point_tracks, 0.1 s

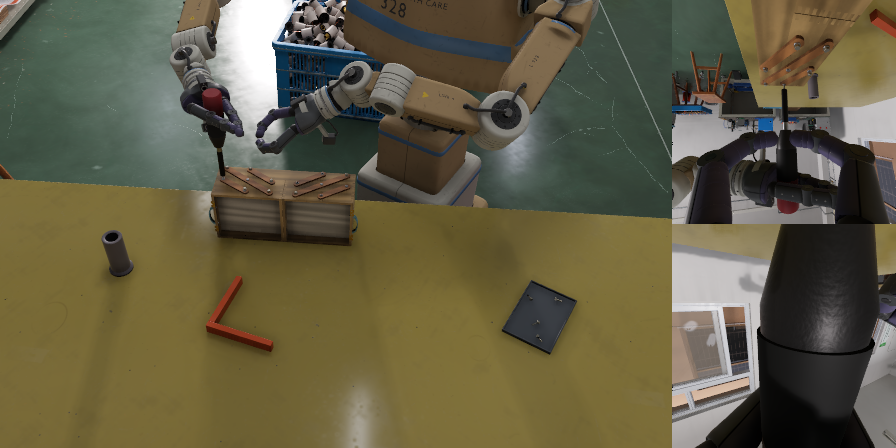R -208 -167 1194, 37 65 -66, 93 -25 27, 0, tips 0 24 142, 0 31 157. L -157 -164 1308, -87 41 28, 10 70 -71, 11, tips 0 14 130, 0 -14 130. Base. Camera 1781, 1 -71 -70
0: (203.0, 95.3, 1.274)
1: (213.6, 131.4, 1.191)
2: (224.4, 129.0, 1.197)
3: (0.000, 0.024, 0.142)
4: (0.000, 0.031, 0.157)
10: (307.3, 111.8, 1.274)
11: (255.2, 144.5, 1.297)
12: (255.0, 134.8, 1.319)
13: (0.000, 0.014, 0.130)
14: (0.000, -0.014, 0.130)
base: (0.000, 0.000, 0.000)

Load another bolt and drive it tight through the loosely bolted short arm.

0: (203.6, 94.8, 1.273)
1: (214.2, 131.2, 1.192)
2: (225.1, 128.8, 1.197)
3: (0.011, 0.057, 0.108)
4: (-0.011, -0.031, 0.134)
10: (307.3, 111.7, 1.274)
11: (255.2, 144.4, 1.297)
12: (255.0, 134.8, 1.319)
